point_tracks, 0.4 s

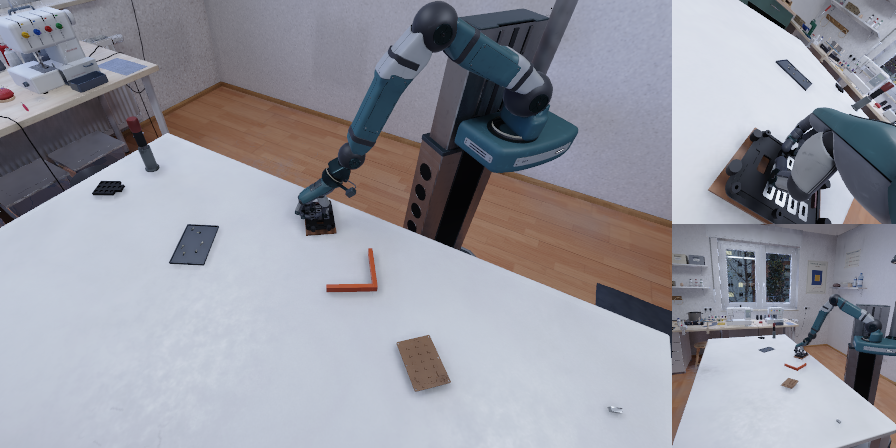R -72 -15 1091, -1 76 65, -100 4 -6, 4, tips 17 33 106, 18 59 108, 6 44 68. Base. Camera 780, 2 -70 -71
0: (310.3, 185.6, 1.013)
1: (315.5, 218.0, 1.092)
2: (307.6, 218.3, 1.090)
3: (0.017, 0.033, 0.106)
4: (0.018, 0.059, 0.108)
5: (0.006, 0.044, 0.068)
base: (0.000, 0.000, 0.000)

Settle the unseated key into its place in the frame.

0: (310.2, 185.1, 1.012)
1: (315.1, 217.5, 1.091)
2: (307.9, 217.8, 1.089)
4: (0.018, 0.057, 0.107)
